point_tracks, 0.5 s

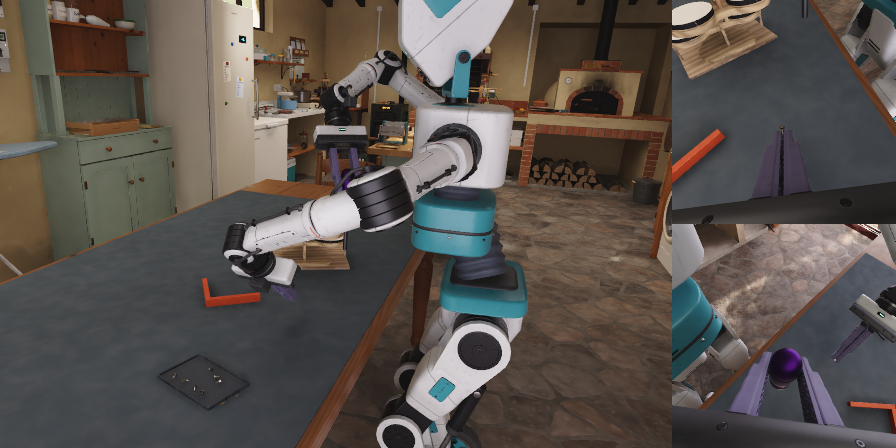R 30 -84 1189, 13 94 -32, -97 4 -26, 35. L -106 159 1115, 26 48 84, 92 14 -36, 2. Base. Camera 1311, 4 -96 -29
0: (340.7, 144.6, 1.228)
1: (358.0, 188.1, 1.196)
2: (336.4, 188.7, 1.182)
10: (268.8, 272.0, 1.015)
11: (292.6, 293.7, 1.111)
12: (284.2, 291.9, 1.119)
base: (0.000, 0.000, 0.000)

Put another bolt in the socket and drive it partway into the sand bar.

0: (340.7, 144.3, 1.228)
1: (356.1, 187.8, 1.195)
2: (338.3, 188.3, 1.184)
10: (289.3, 264.7, 1.115)
11: (326.4, 271.5, 1.198)
12: (320.7, 269.2, 1.212)
